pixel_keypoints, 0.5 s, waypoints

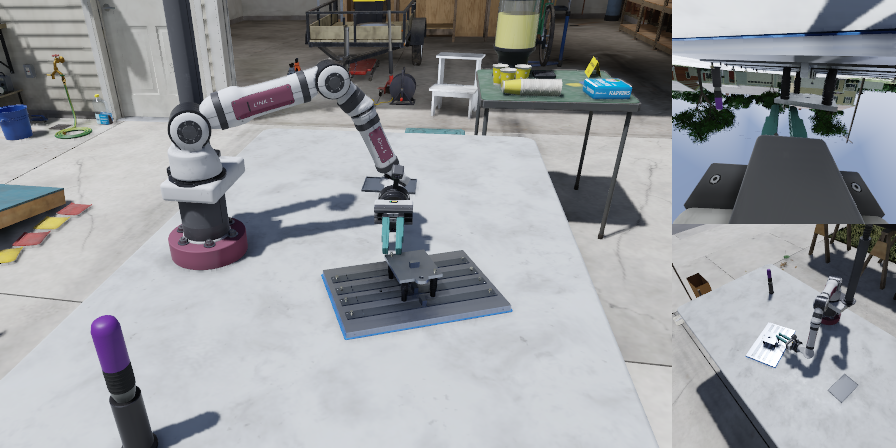R 110 46 1024, -11 60 -79, 99 2 -13, 14. Camera 1355, -3 -89 -46

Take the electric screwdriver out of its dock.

R560461404533533426566529401
